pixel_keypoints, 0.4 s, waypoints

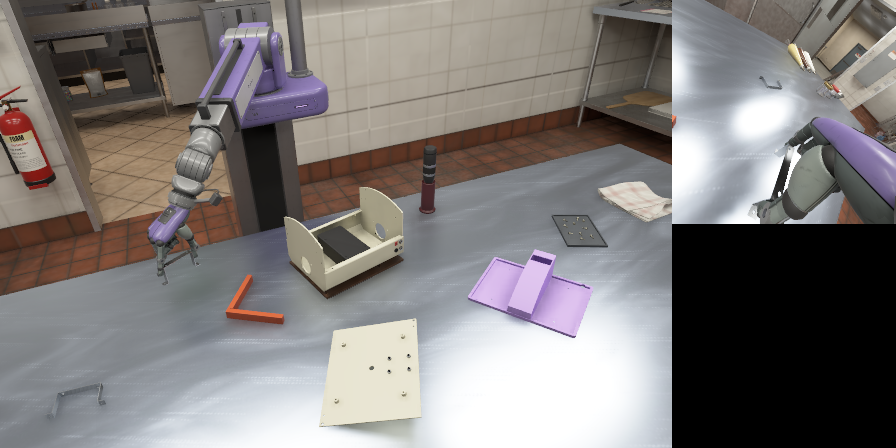R -374 90 1081, 6 85 53, -66 43 -62, 46, tips 15 1 122, 15 92 122, 7 33 70, -8 29 64, -17 31 57. Base. Camera 711, -6 -84 -53

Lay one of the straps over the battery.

R384428485404489481385504492t501514500i500491502m500500500r500500499l501499501 B500500500
